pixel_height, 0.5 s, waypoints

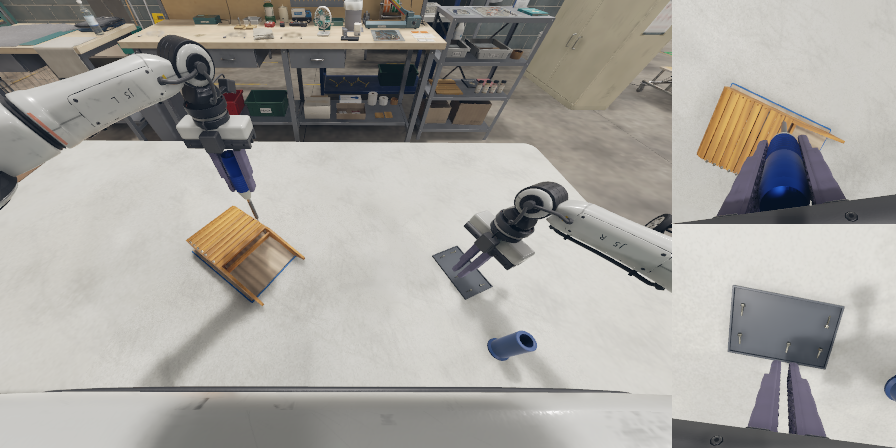R 338 555 275, -16 99 -6, 41 1 -91, 9. L -233 380 419, 1 100 1, 100 0 -2, 37. Base. Head 0 52. Camera 610, 0 79 62, 100 0 0

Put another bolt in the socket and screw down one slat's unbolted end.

R458272036499503498501 L241186221500500500463 B500500500 E500501
